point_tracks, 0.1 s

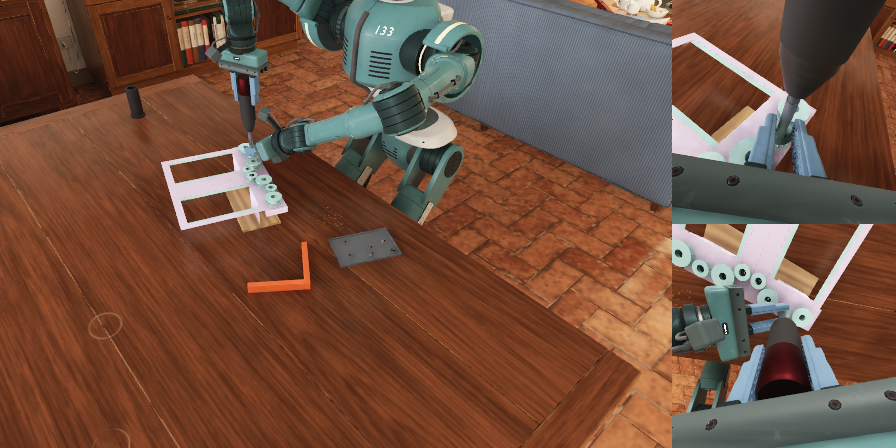R -220 -312 1236, -3 77 64, -90 -30 32, 38. L -220 -198 1328, -69 3 73, 63 -49 61, 18. Base. Camera 1554, 2 -77 -64
0: (241.1, 48.2, 1.159)
1: (255.7, 99.0, 1.227)
2: (235.9, 93.9, 1.245)
10: (279.6, 141.6, 1.241)
11: (257.1, 145.3, 1.339)
12: (246.8, 150.9, 1.316)
base: (0.000, 0.000, 0.000)

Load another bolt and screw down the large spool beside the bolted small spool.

0: (240.6, 45.2, 1.154)
1: (253.7, 95.8, 1.224)
2: (237.3, 91.7, 1.239)
10: (279.6, 142.2, 1.241)
11: (257.2, 146.0, 1.340)
12: (247.0, 151.6, 1.317)
